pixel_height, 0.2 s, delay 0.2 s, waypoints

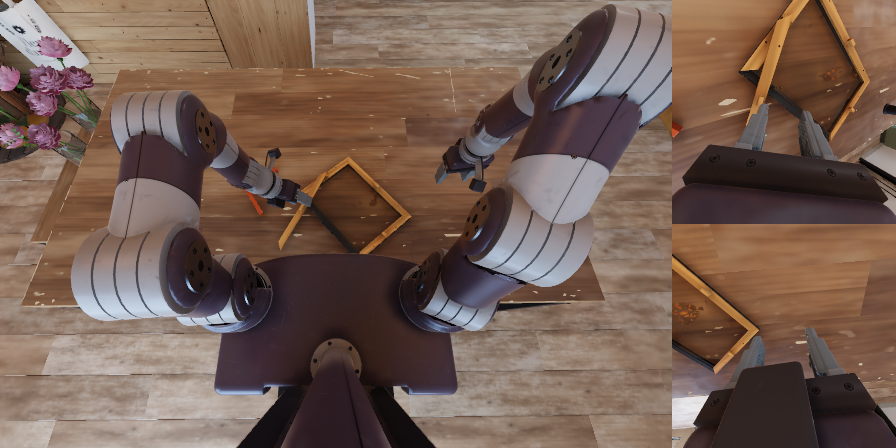R 314 618 389, 3 99 10, 99 -4 12, 60. L -105 699 359, 46 88 14, 85 -40 -33, 44. Base. Head 0 68. Camera 806, 0 93 37, 100 0 0

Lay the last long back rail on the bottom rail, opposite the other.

R465179183492551506500 L298199097520554505499 B501500500 E502500
